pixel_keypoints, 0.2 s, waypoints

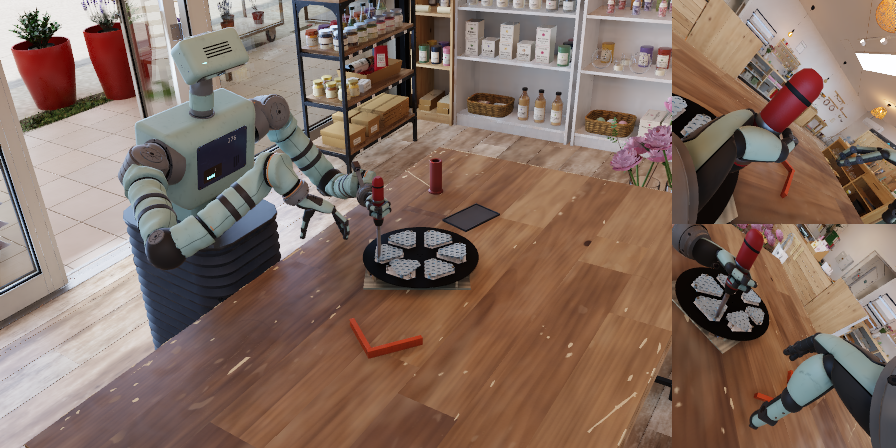R -28 24 1606, 7 88 48, 100 -5 -6, 81, tips 13 -11 103, 18 87 105, 3 89 105. L 83 -21 1726, -45 45 -77, -89 -24 38, 0, tips 29 -53 87, 17 -30 58, 5 -30 57. Base. Camera 1007, -7 -87 -48

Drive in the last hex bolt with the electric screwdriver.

Rt500500500i500501499m500500500 L550456500528485500535488500t499498499i501492489m500492491 B500500500
